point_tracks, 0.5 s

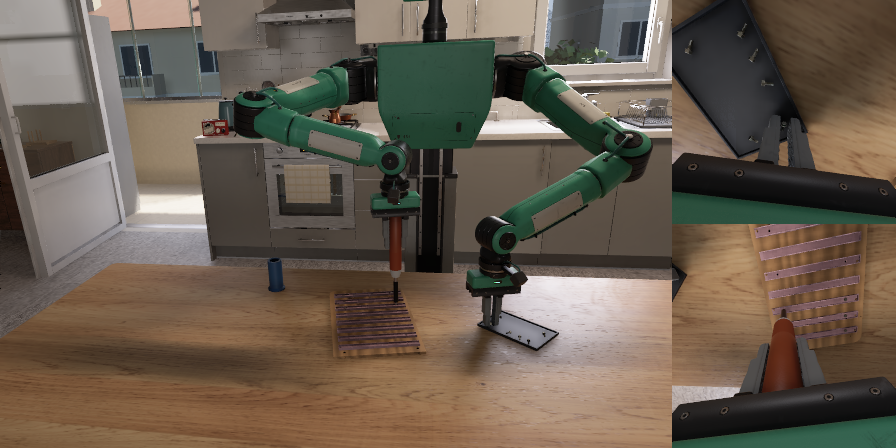R 143 45 1188, 5 94 33, -100 6 -3, 29. L 359 221 1144, 4 95 32, -100 7 -7, 10. Base. Camera 606, -4 -95 -32
0: (393.8, 193.8, 1.148)
1: (404.3, 241.1, 1.188)
2: (384.0, 242.3, 1.187)
10: (493.0, 271.1, 1.106)
11: (483.6, 319.0, 1.143)
12: (496.0, 317.9, 1.145)
base: (0.000, 0.000, 0.000)

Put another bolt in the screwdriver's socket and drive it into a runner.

0: (393.7, 193.5, 1.147)
1: (398.3, 241.3, 1.187)
2: (390.0, 241.8, 1.186)
10: (493.1, 271.5, 1.107)
11: (484.3, 319.3, 1.144)
12: (495.5, 318.3, 1.146)
